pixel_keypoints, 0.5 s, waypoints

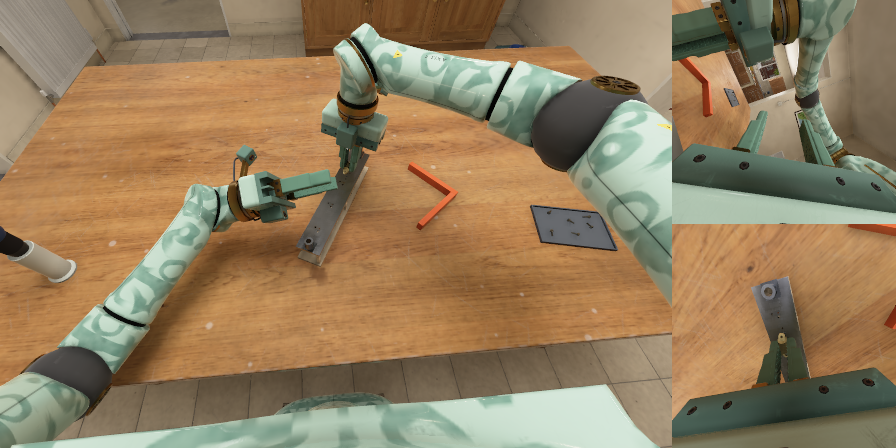R 27 -128 593, -6 55 84, 91 38 -18, 10. L -15 -68 446, 97 -20 -16, -17 -3 -98, 46. Base. Camera 515, 0 -54 -84

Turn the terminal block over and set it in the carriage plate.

R513344527507412523516417525 L420459500485429500493440500 B500500500
